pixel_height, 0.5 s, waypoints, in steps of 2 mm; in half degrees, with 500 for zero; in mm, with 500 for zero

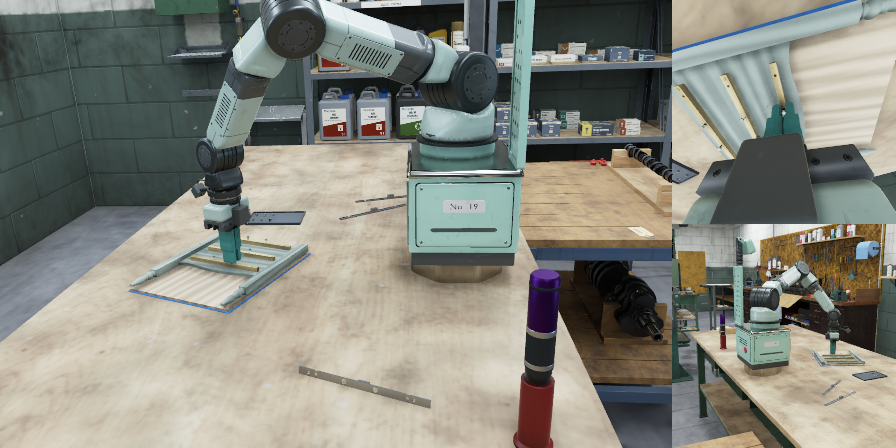R -244 482 1198, 0 100 1, -49 1 -87, 6. Camera 1284, -2 33 94, 100 5 0

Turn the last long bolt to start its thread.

R231254401500500500515
